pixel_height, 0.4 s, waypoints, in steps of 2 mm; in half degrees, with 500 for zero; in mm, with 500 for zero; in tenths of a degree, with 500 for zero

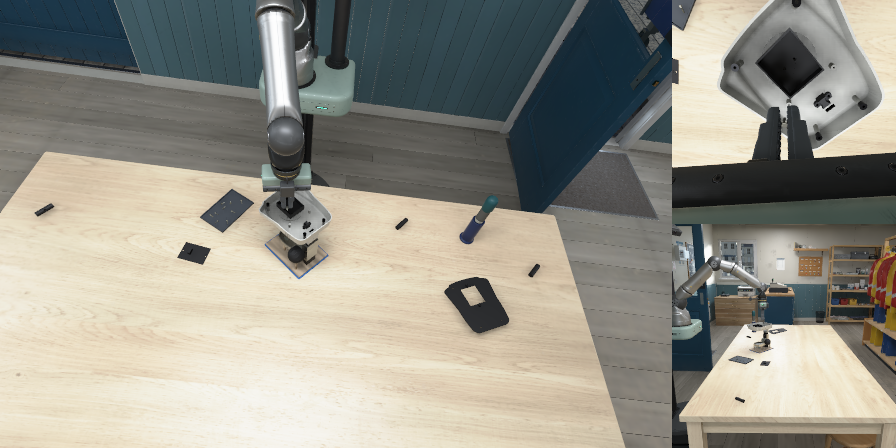R -52 773 595, 0 100 1, 99 0 12, 6. Base. Camera 1788, 8 82 57, 100 -9 0

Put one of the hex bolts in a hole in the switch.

R291206504499433501494 B500499500
